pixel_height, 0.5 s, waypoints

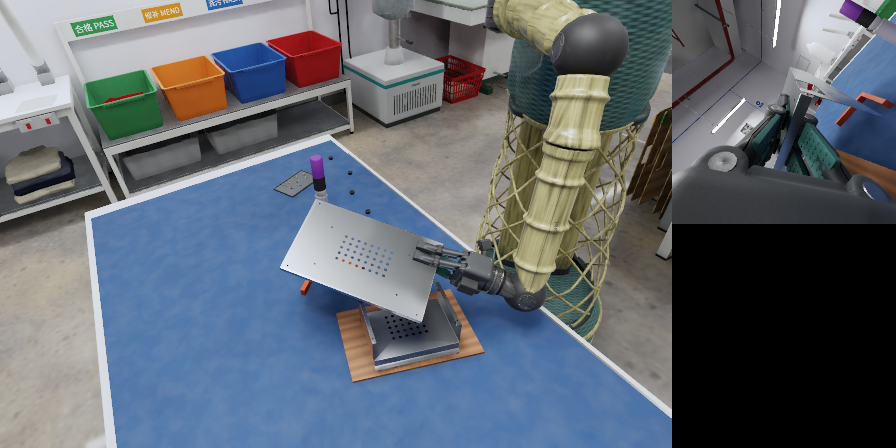R 129 656 712, -91 -29 30, -20 93 30, 0. Base. Camera 831, -6 61 79, 100 9 0

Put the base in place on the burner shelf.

R434254172496475507501 B500500500
